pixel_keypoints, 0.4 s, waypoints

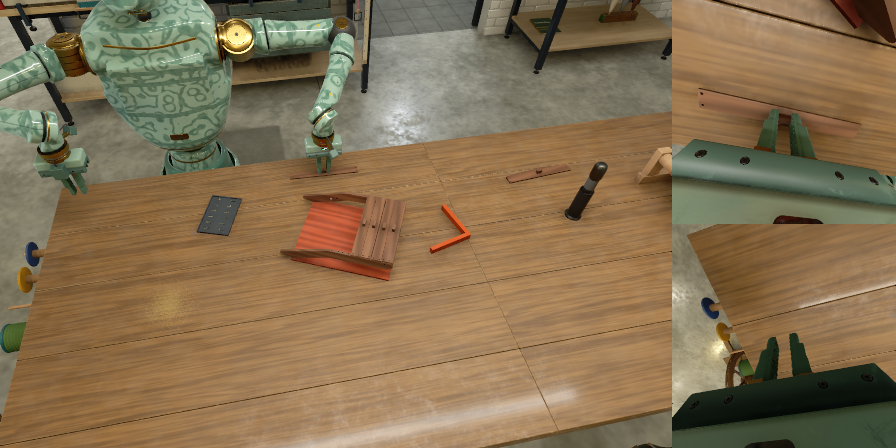R -696 -94 1260, 0 65 76, 99 -13 11, 17. L -39 -178 1519, 0 65 76, -99 12 -11, 17. Base. Camera 1068, 0 -64 -77

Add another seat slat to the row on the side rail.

R223397500 L485356469483402471489400472
